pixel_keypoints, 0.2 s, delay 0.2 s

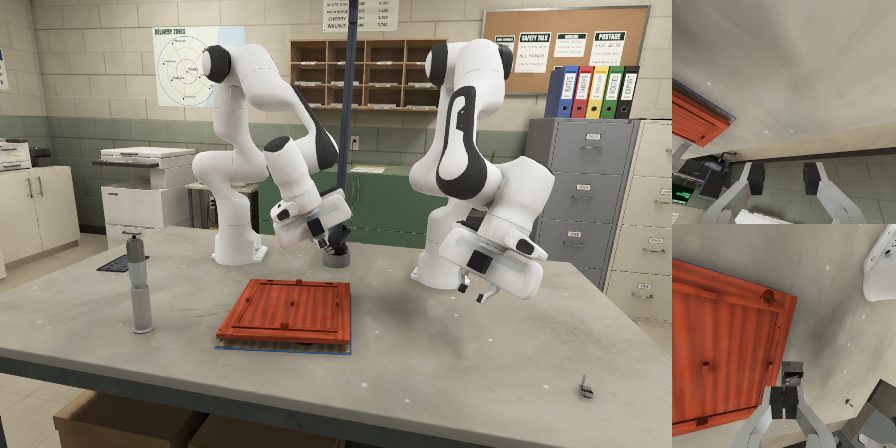R -37 49 1019, 36 85 39, 90 -43 9, 2. L 278 138 789, -42 90 11, 66 38 -65, 33. Camera 494, 3 -97 -25

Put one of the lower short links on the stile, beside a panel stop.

R479474540487537531491533537 L701562441696659450663636453
